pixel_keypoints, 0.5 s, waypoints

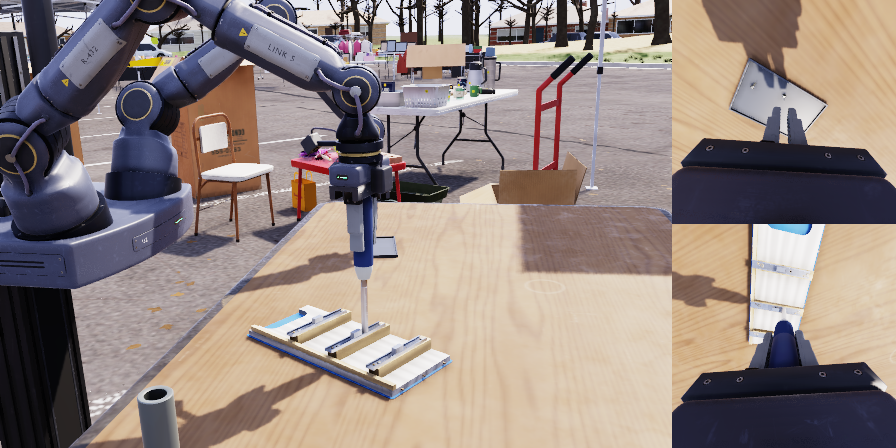R 41 24 984, 5 97 26, 48 -25 84, 30. L 81 3 1524, 3 96 27, -39 -23 89, 9. Base. Camera 1231, -4 -96 -27

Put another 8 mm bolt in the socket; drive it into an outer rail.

R523399498523519511528513486 L532425500 B500500500
